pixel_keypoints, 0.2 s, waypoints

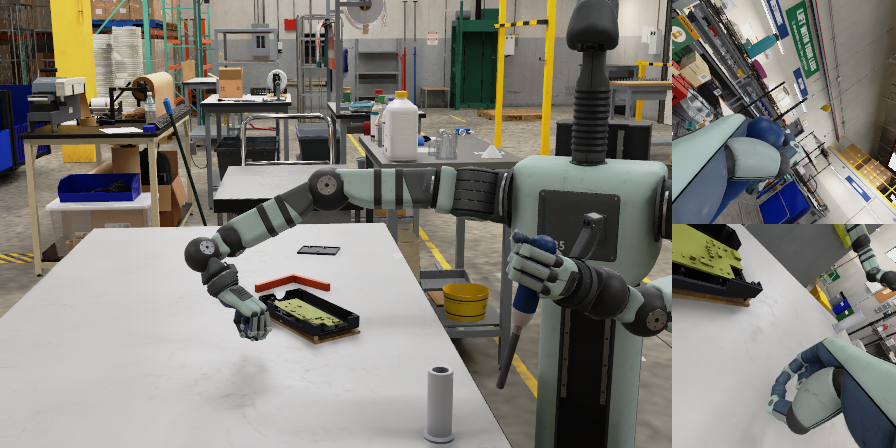R -159 232 1581, 8 98 18, 87 2 -50, 0, tips 15 32 90, 16 43 92, 6 38 53, -8 37 47. L 197 25 966, -92 -39 -5, 0 -14 99, 0, tips 30 -53 87, 16 -30 66, 5 -27 63, -7 -23 60. Base. Camera 589, -1 -98 -22

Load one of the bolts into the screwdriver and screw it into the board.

R412582499414669500424671498t502510495i502491493m500500501r500500500 L751586500660527500663531500t498490493i500493477m501492478r499487479 B500500500
